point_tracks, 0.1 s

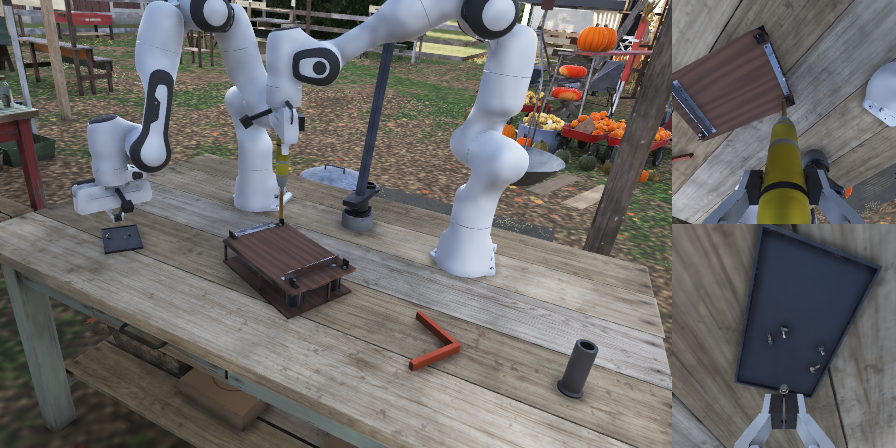R -625 -20 1311, -8 90 42, -72 24 -65, 2. L -137 -200 1191, -7 90 43, -29 -43 85, 34. Camera 648, 8 -90 -43
0: (110.4, 176.3, 1.261)
1: (119.8, 215.2, 1.319)
2: (111.9, 217.0, 1.304)
10: (282.7, 98.7, 1.139)
11: (279.9, 142.9, 1.213)
12: (284.0, 148.8, 1.168)

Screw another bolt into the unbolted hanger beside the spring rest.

0: (118.3, 167.8, 1.237)
1: (128.1, 208.1, 1.293)
2: (121.0, 209.9, 1.279)
10: (282.8, 88.9, 1.128)
11: (281.3, 135.9, 1.188)
12: (282.8, 138.0, 1.171)
